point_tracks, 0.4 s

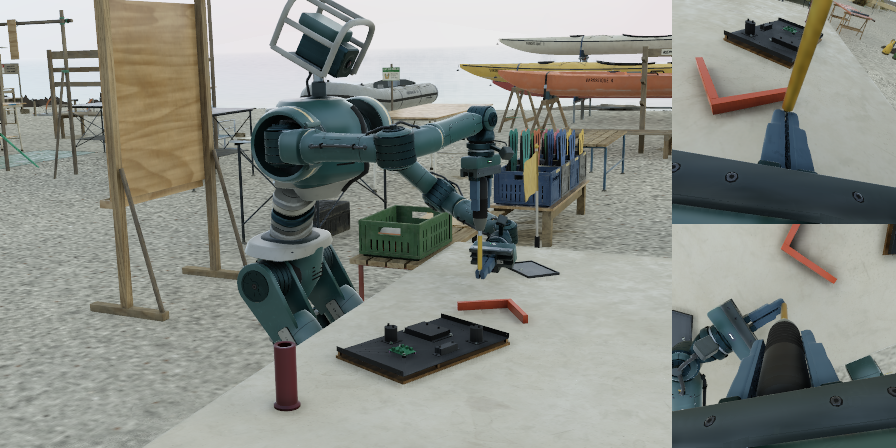R 353 -48 2074, 3 98 19, -66 16 -73, 36. L 362 123 2118, -45 47 -76, -88 -7 47, 2. Base. Camera 1379, -3 -98 -20
0: (480.0, 154.5, 2.051)
1: (485.9, 201.8, 2.095)
2: (473.4, 205.2, 2.053)
10: (495.0, 248.7, 2.210)
11: (476.1, 271.9, 2.124)
12: (484.5, 272.7, 2.113)
base: (0.000, 0.000, 0.000)

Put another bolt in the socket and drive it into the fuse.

0: (479.9, 153.9, 2.051)
1: (481.9, 202.4, 2.081)
2: (477.4, 203.6, 2.067)
10: (494.8, 248.0, 2.210)
11: (476.3, 271.1, 2.123)
12: (484.0, 271.9, 2.113)
